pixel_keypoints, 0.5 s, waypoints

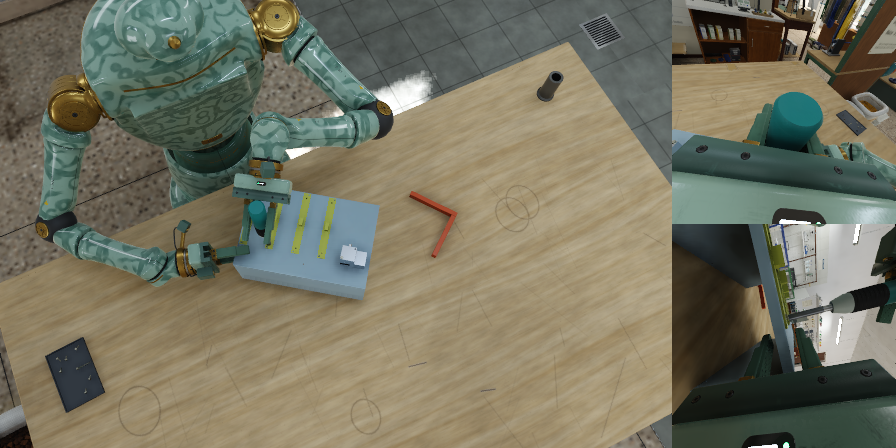R -211 67 1303, 99 -15 5, 0 -32 -95, 32. L -161 25 1132, -14 99 2, -99 -14 4, 33. Base. Camera 1384, 0 -32 -95

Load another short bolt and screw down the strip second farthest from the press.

R359552501412546500409537500 L427430501409516501431520501 B500500500
